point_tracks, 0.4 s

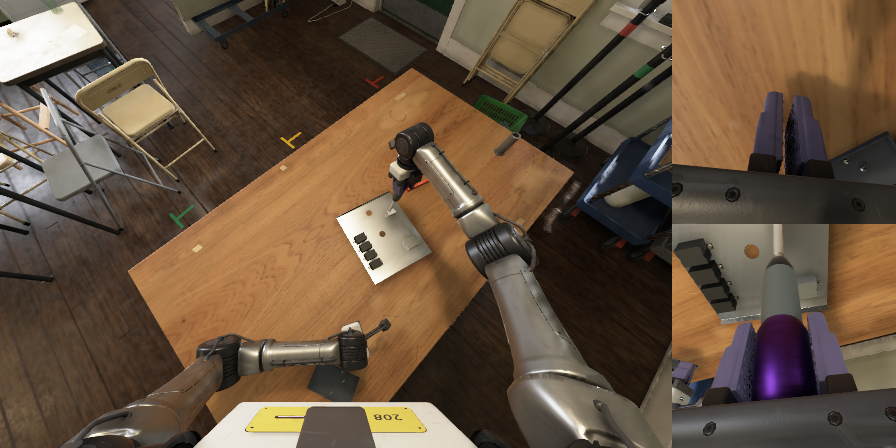R 218 -121 723, 10 54 84, 88 -44 18, 36. L 70 363 729, 17 26 95, 31 90 -30, 7. Base. Head 0 69. Camera 883, 0 -36 -93
0: (409.2, 156.3, 0.623)
1: (395.3, 189.2, 0.718)
2: (409.5, 182.1, 0.728)
10: (353.3, 343.7, 0.615)
11: (358.0, 338.9, 0.725)
12: (355.1, 330.2, 0.733)
base: (0.000, 0.000, 0.000)
head: (0.002, 1.200)

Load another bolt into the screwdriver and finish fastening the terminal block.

0: (409.3, 156.0, 0.622)
1: (400.0, 186.7, 0.720)
2: (405.1, 184.1, 0.724)
10: (350.4, 378.9, 0.590)
11: (352.4, 371.5, 0.698)
12: (350.4, 361.2, 0.707)
